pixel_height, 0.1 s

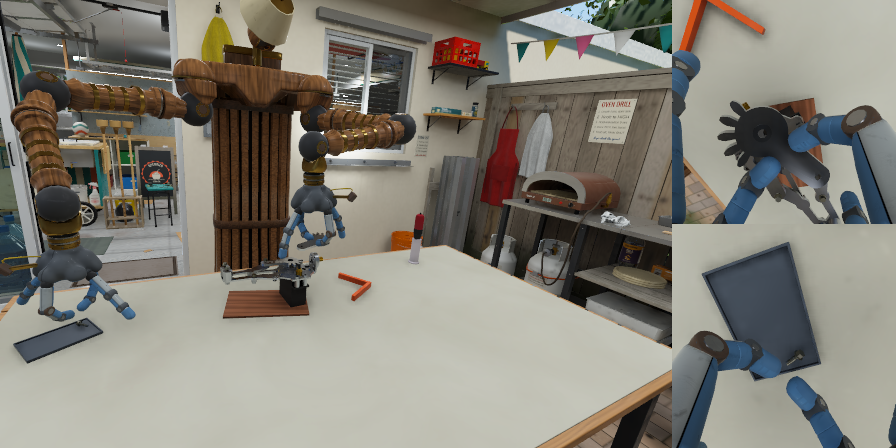R -617 490 738, 0 100 0, 12 0 99, 15, tips 0 -18 163, 146 0 157, 0 17 163, -146 0 157. L -40 331 938, 6 100 4, 70 -1 -72, 19, tips 0 20 164, 115 0 177, 0 -19 160, -115 0 177. Base. Camera 540, 2 27 96, 100 -7 0

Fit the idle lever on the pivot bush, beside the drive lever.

R075313049500500500501t500499499m500501500r500500500 L299248194500509500485t500482483i501500500m500518488r499500500 B500500500
